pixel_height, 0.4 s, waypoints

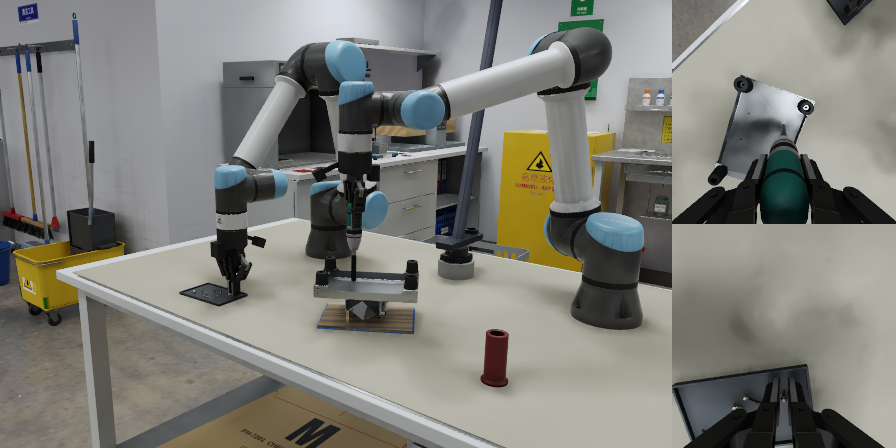R -254 475 1418, 0 100 0, 70 0 -72, 8. L 42 277 1313, 0 100 1, -20 -1 98, 35. Camera 503, 0 22 98, 100 0 0

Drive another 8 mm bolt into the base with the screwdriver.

R233285026500500500495 L353217223500500500490
